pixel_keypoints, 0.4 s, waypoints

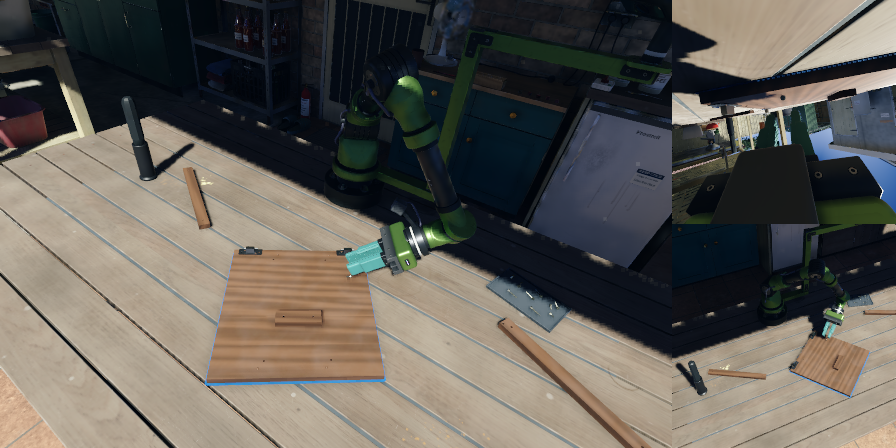R 37 81 771, -91 35 22, 5 63 -78, 20. Camera 593, 8 -78 -62

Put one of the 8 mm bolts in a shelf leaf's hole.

R569544511515562511515579519
